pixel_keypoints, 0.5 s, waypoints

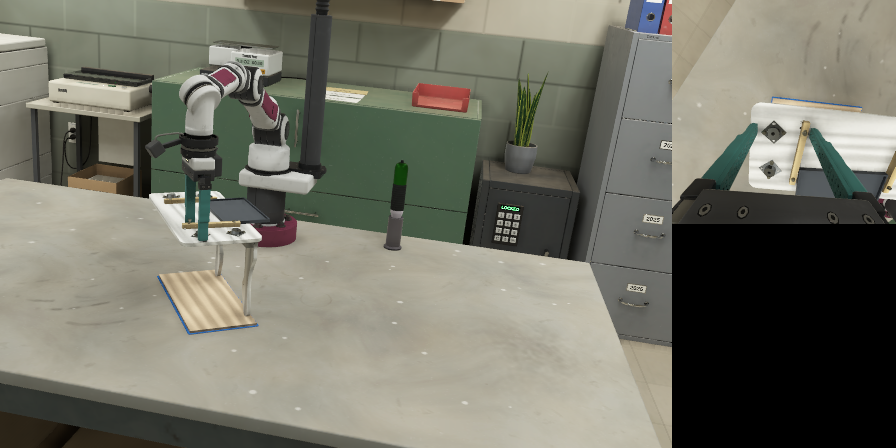R -260 4 1372, -9 94 32, -44 -33 84, 76. Camera 669, 9 -94 -32

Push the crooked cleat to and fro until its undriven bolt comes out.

R362394496367501495355475497
